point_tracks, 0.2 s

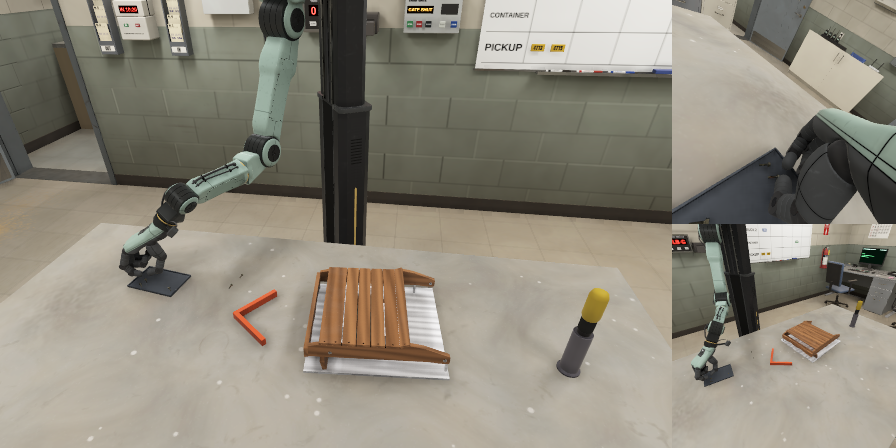R -555 151 1198, -3 91 40, -99 3 -15, 2, tips 22 41 128, 24 71 130, 8 52 89, -14 48 79. Base. Camera 768, -1 -85 -53
0: (138.1, 237.8, 1.150)
1: (148.6, 274.6, 1.200)
2: (140.7, 275.0, 1.197)
3: (0.022, 0.041, 0.128)
4: (0.024, 0.071, 0.130)
5: (0.008, 0.052, 0.089)
6: (-0.014, 0.048, 0.079)
base: (0.000, 0.000, 0.000)

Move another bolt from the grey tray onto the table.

0: (138.5, 242.2, 1.149)
1: (149.3, 278.8, 1.199)
2: (141.3, 279.4, 1.195)
3: (0.022, 0.042, 0.128)
4: (0.024, 0.072, 0.130)
5: (0.008, 0.053, 0.089)
6: (-0.014, 0.048, 0.080)
